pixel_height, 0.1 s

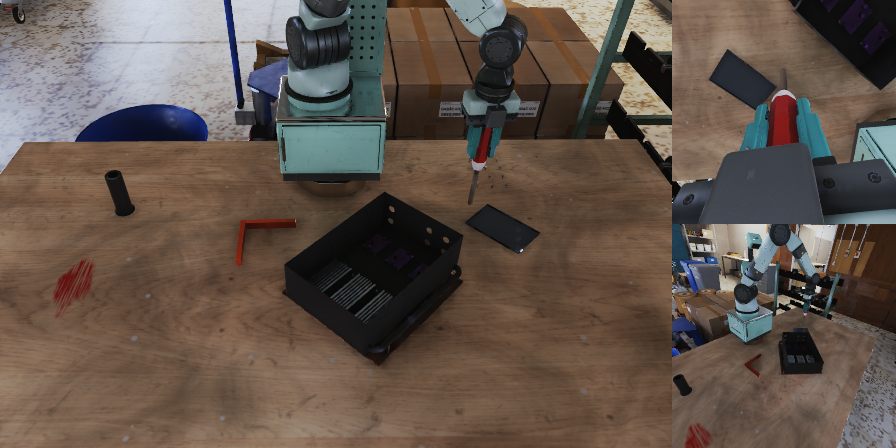R 289 624 903, 0 100 -1, -100 0 -9, 27. Camera 897, 0 67 74, 100 0 0

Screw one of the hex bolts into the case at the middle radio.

R484143253501492500473
